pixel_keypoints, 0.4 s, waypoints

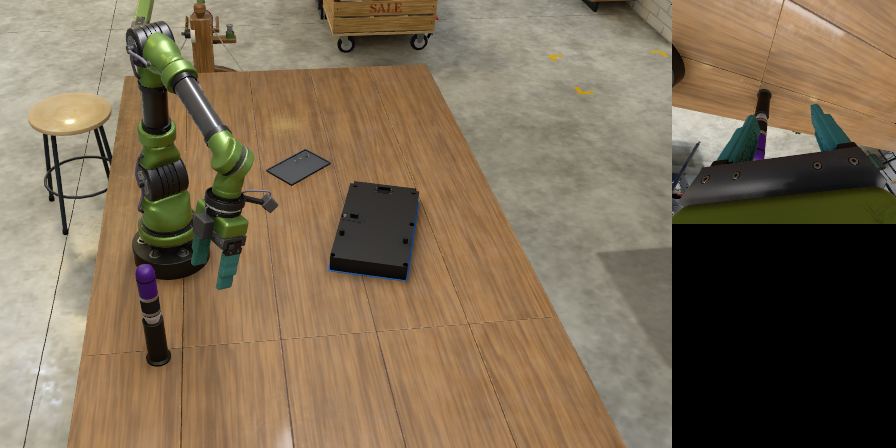R -222 82 1386, -23 86 45, 64 48 -60, 72. Camera 1902, 3 -79 -61

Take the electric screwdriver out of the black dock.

R361475487345531500348581489
